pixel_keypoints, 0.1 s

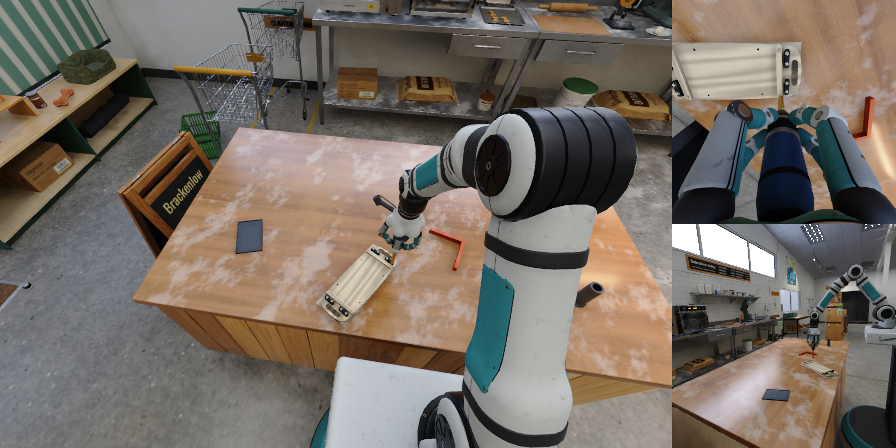R 190 53 889, 0 57 82, 100 8 -6, 28, tips 0 -25 146, 21 -6 147, 12 16 146, -13 17 147, -23 -7 146. Base. Camera 900, 0 -62 -78

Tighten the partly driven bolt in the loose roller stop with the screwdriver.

R567492509554526507565527508t500531480i459514464m477469470r525465464l541512467 B500500500
